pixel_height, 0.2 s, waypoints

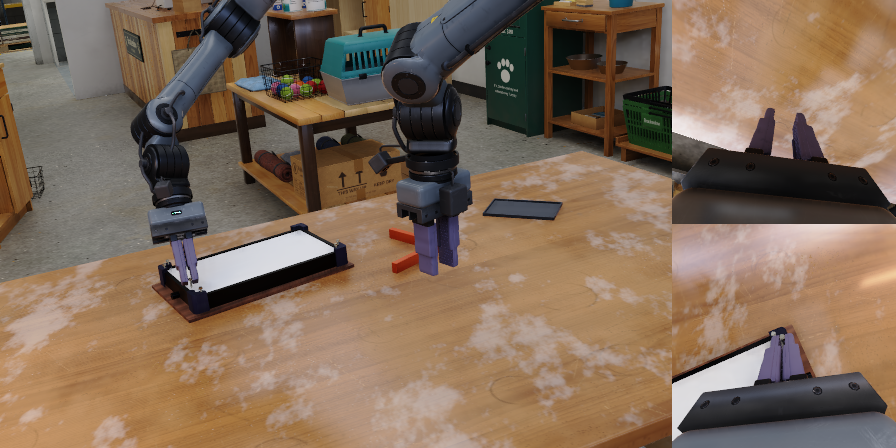R -301 518 1211, 17 81 -56, -95 0 -30, 6. L 100 431 986, 1 100 0, 79 0 62, 28. Base. Camera 583, -3 35 94, 100 10 0

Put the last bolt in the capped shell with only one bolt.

R188276064500500500499 L437260152 B500500500
